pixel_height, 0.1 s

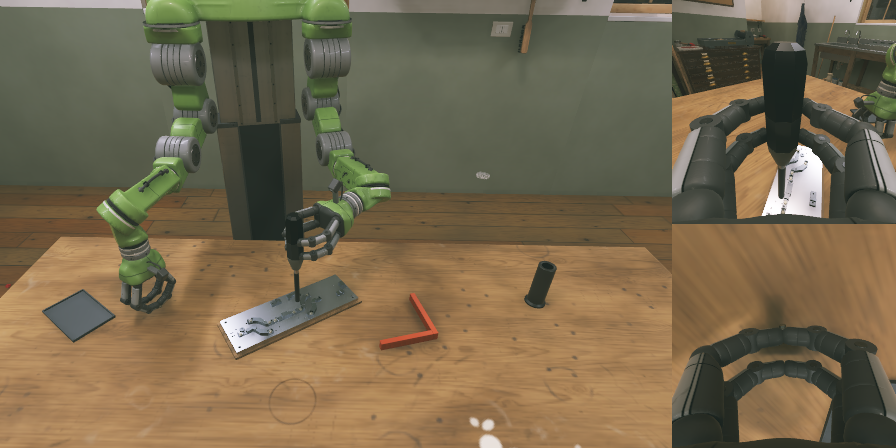R -421 704 723, 3 100 -3, -53 0 -85, 0, tips 18 -6 130, 18 6 130, -18 6 131, -18 -6 131. L -75 501 692, -67 11 -73, -74 -2 67, 26, tips 18 21 146, 18 -22 146, -18 -22 145, -18 21 145. Base. Camera 717, 1 55 84, 100 -1 0

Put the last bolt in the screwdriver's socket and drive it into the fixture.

R153303015492500489500t500503499i500495497m500495497r500505497 L275239223501501503485t501469484i500543475m500542476r501458474
